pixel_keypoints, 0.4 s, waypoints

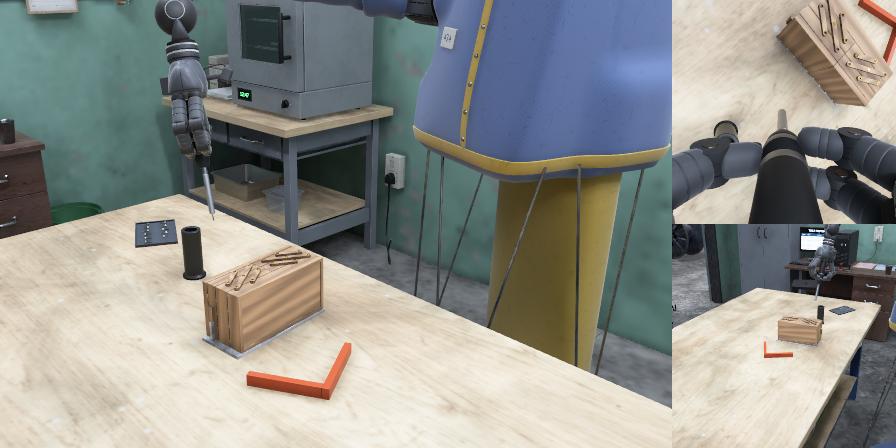R -255 -128 1213, 16 98 7, 1 7 -100, 18, tips 0 -25 159, 15 18 160, -15 14 160. Base. Camera 593, 0 -93 -37

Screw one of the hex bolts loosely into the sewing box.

R387314379395419396393423406t500513494i500486492m500489493
